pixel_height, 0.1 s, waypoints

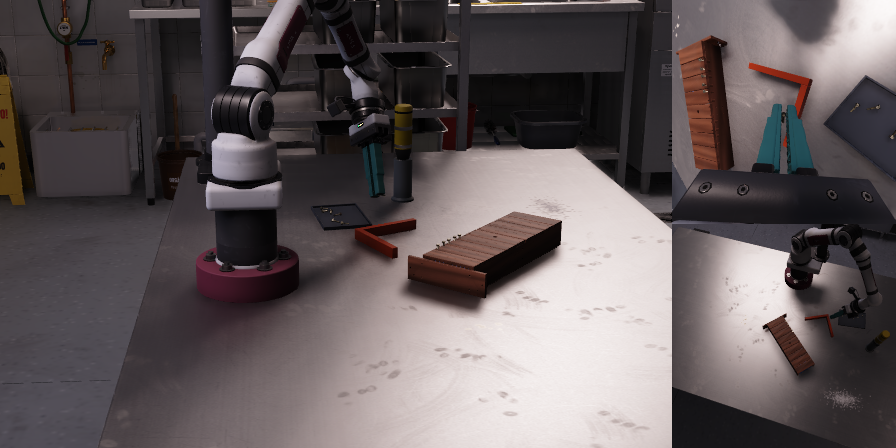R 73 533 1894, 10 84 -53, -58 48 66, 6. Camera 621, 0 30 95, 100 1 0

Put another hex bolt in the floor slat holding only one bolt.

R402194091457462525494
